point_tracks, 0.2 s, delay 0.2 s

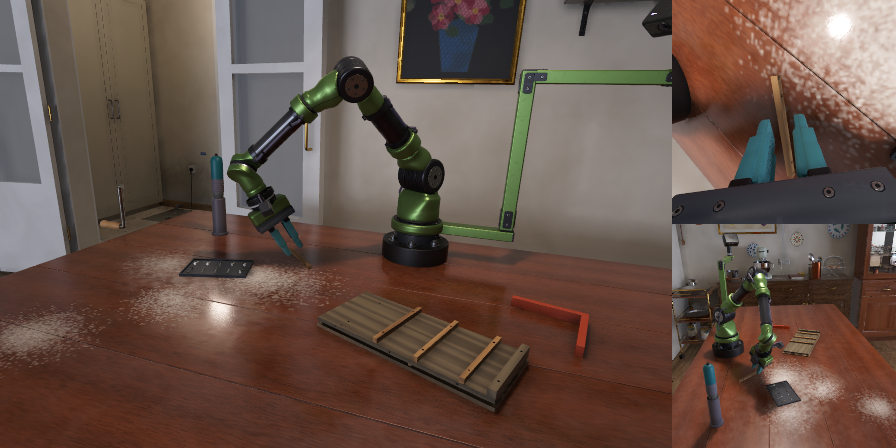R -107 54 993, 47 82 33, -79 56 -25, 23. Camera 371, 3 -96 -27
0: (264.9, 204.2, 0.953)
1: (298.3, 240.1, 0.998)
2: (283.8, 250.3, 0.987)

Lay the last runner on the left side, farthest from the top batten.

0: (284.2, 193.2, 0.933)
1: (307.5, 236.8, 0.978)
2: (291.2, 243.7, 0.964)
